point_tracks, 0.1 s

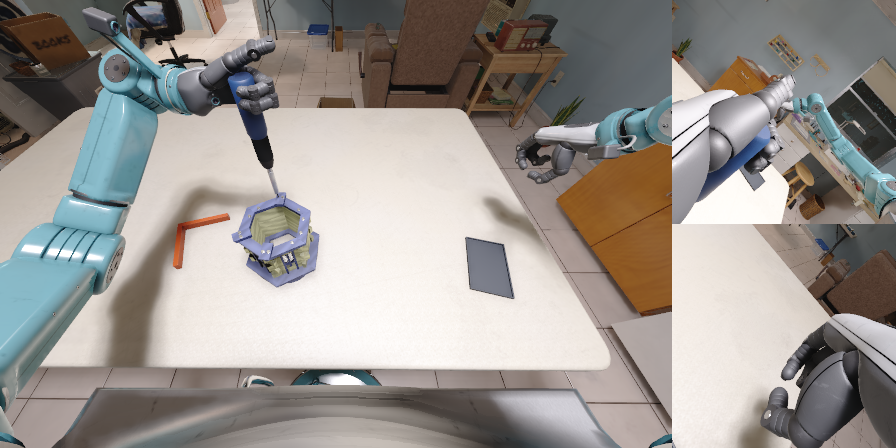R 407 -107 482, 0 57 82, -16 -81 56, 4, tips 18 33 106, 18 61 107, 7 44 74. L -100 -151 293, 63 65 -43, -78 49 -39, 0, tips 66 -95 80, 22 -44 79, 5 -43 79. Base. Head 0 55. Camera 524, 0 -57 -82
0: (573.0, 120.5, 0.383)
1: (527.8, 177.2, 0.475)
2: (520.7, 169.5, 0.489)
3: (0.018, 0.033, 0.106)
4: (0.018, 0.061, 0.107)
5: (0.007, 0.044, 0.074)
10: (220.9, 74.0, 0.344)
11: (251.7, 109.8, 0.289)
12: (265.6, 105.4, 0.297)
13: (0.066, -0.095, 0.080)
14: (0.022, -0.044, 0.079)
15: (0.005, -0.043, 0.079)
base: (0.000, 0.000, 0.000)
head: (0.002, 0.961)

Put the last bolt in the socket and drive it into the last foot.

0: (573.1, 120.4, 0.383)
1: (527.9, 177.2, 0.475)
2: (520.7, 169.4, 0.489)
10: (219.9, 74.5, 0.343)
11: (250.6, 110.7, 0.288)
12: (264.6, 106.1, 0.296)
13: (0.064, -0.096, 0.080)
14: (0.022, -0.044, 0.075)
15: (0.005, -0.043, 0.074)
